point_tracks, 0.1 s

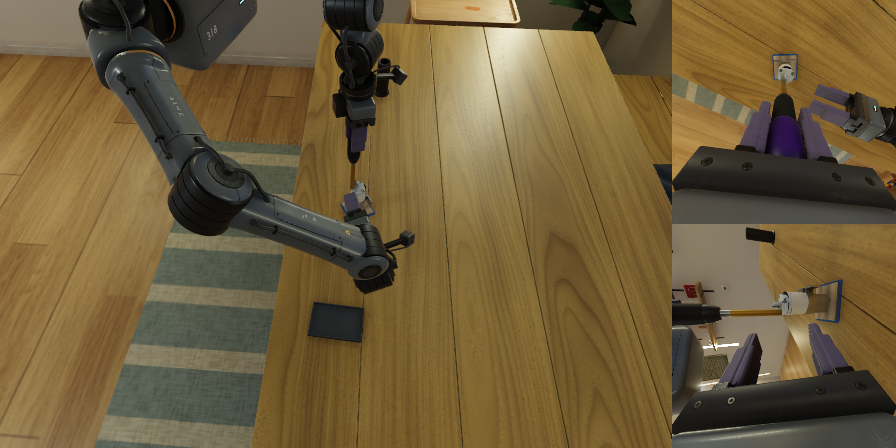R 43 -32 1014, -13 -59 80, 31 74 60, 60. L 41 -180 950, 0 58 82, 24 79 -56, 35. Base. Camera 918, 0 -58 -81
0: (363.4, 242.1, 0.918)
1: (348.8, 195.2, 0.990)
2: (358.7, 222.0, 1.038)
10: (356.6, 91.3, 0.852)
11: (357.7, 146.8, 0.934)
12: (350.9, 129.1, 0.965)
base: (0.000, 0.000, 0.000)

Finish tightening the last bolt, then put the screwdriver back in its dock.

0: (363.4, 242.1, 0.918)
1: (348.7, 195.2, 0.990)
2: (358.7, 222.0, 1.038)
10: (356.3, 94.1, 0.858)
11: (356.9, 147.5, 0.943)
12: (351.4, 132.9, 0.968)
